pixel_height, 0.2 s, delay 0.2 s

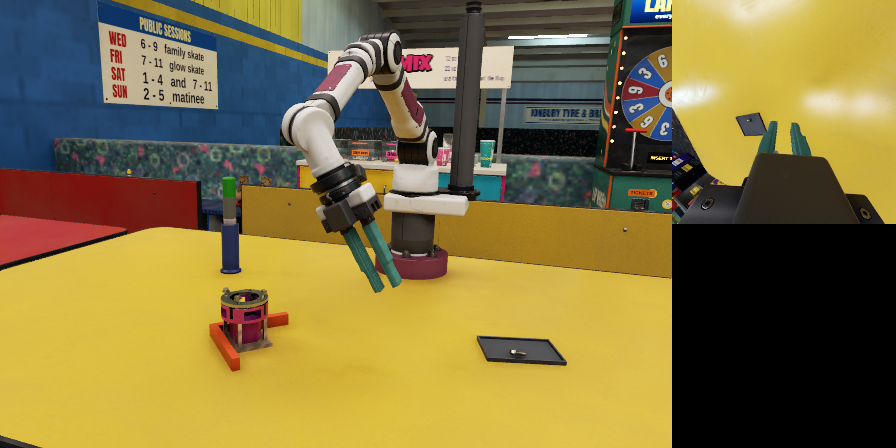R 76 222 688, 47 88 -7, -77 45 46, 19. Camera 340, 0 20 98, 100 -2 0

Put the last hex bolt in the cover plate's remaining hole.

R405288106492467509500
